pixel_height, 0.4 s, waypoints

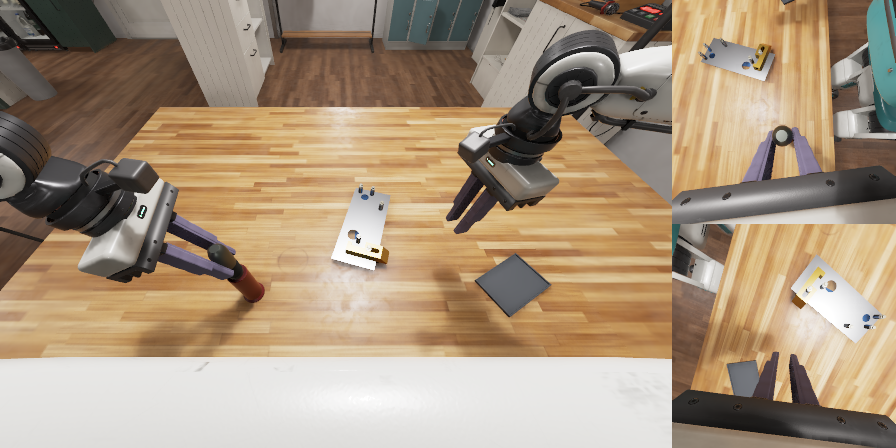R 241 359 257, 0 100 0, -23 0 97, 20. L -193 356 168, 37 93 7, 18 0 -98, 30. Base. Head 0 55. Camera 520, 0 82 57, 100 0 0

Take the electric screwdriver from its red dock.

R457220162 L214251200500500500470 B500500500
